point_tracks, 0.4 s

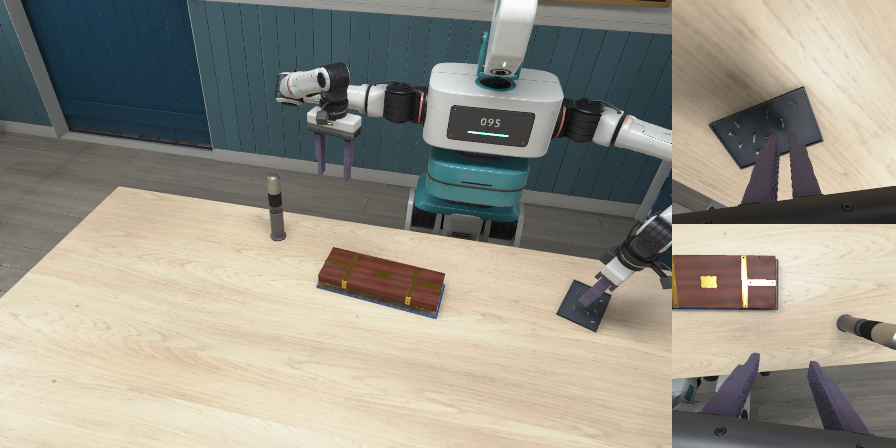R -4 -137 1295, 0 79 62, -89 -28 36, 64. L 619 183 1204, -17 63 76, -77 39 -49, 13. Base. Camera 938, 0 -78 -62
0: (333.1, 130.1, 1.220)
1: (347.7, 175.1, 1.279)
2: (319.3, 167.3, 1.310)
10: (616.6, 270.3, 1.113)
11: (583.6, 300.6, 1.196)
12: (590.6, 294.3, 1.213)
base: (0.000, 0.000, 0.000)

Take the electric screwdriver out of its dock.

0: (304.8, 121.7, 1.227)
1: (317.2, 169.7, 1.276)
2: (296.0, 156.7, 1.327)
10: (616.6, 270.3, 1.113)
11: (583.7, 300.6, 1.196)
12: (590.6, 294.3, 1.212)
